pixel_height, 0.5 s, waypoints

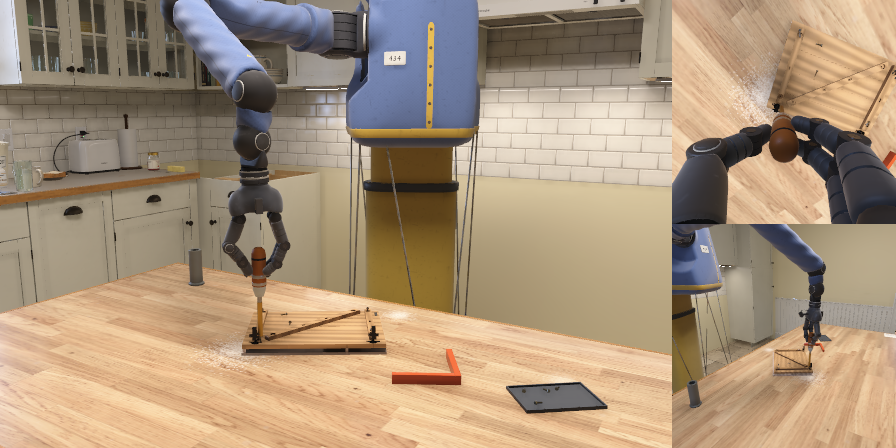R -162 328 1242, 3 100 3, 96 -3 27, 18, tips 0 -25 175, 15 18 177, -15 14 176. Base. Camera 523, 0 19 98, 100 0 0

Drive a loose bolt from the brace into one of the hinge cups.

R259265195500500500485t500520492i500480491m500489495 B500500500
